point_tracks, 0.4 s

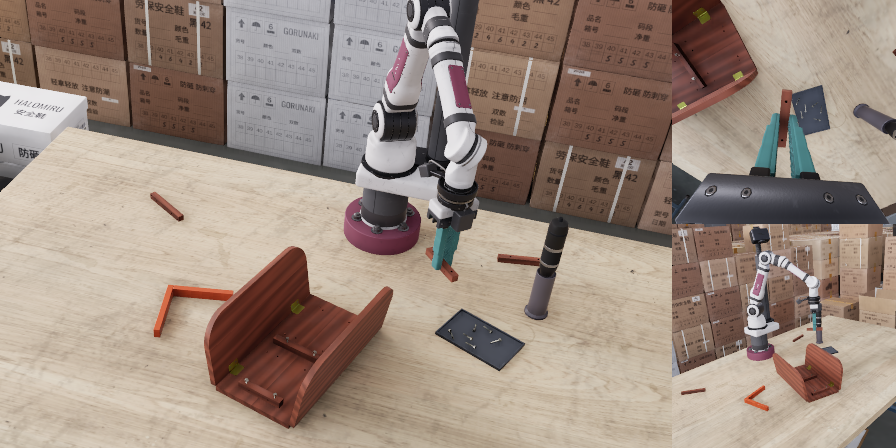R 194 68 1634, -9 80 60, 88 -22 42, 12. Camera 1195, 7 -80 -59
0: (452.3, 207.0, 1.563)
1: (434.0, 262.1, 1.628)
2: (448.6, 257.9, 1.641)

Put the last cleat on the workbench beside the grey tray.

0: (505.0, 231.8, 1.557)
1: (488.5, 286.0, 1.623)
2: (497.0, 282.8, 1.632)
